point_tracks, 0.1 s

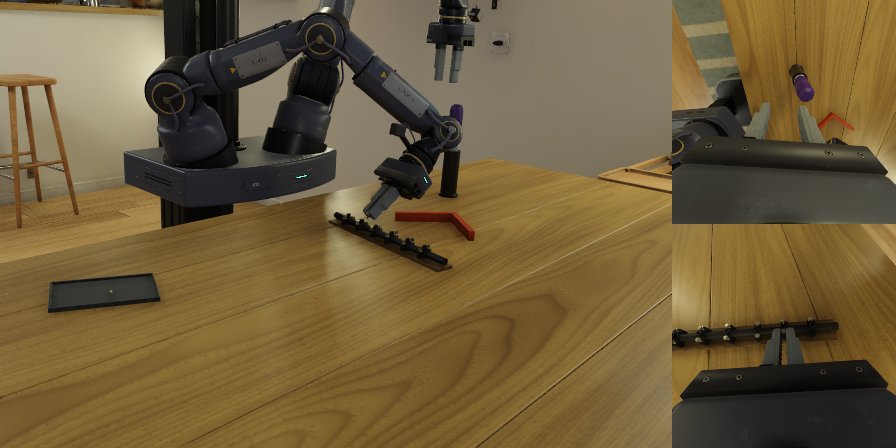R 72 -25 1275, -65 71 -26, -60 -27 76, 6. L 261 -350 1532, -6 95 30, 58 28 -76, 38. Base. Camera 397, 5 -95 -30
0: (409.3, 168.4, 1.307)
1: (375.7, 211.9, 1.265)
2: (367.2, 208.5, 1.285)
10: (451.1, 22.7, 1.496)
11: (454.2, 76.9, 1.510)
12: (436.6, 74.3, 1.554)
base: (0.000, 0.000, 0.000)

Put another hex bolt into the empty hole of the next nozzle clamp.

0: (408.0, 170.1, 1.306)
1: (373.2, 213.3, 1.267)
2: (366.7, 210.6, 1.282)
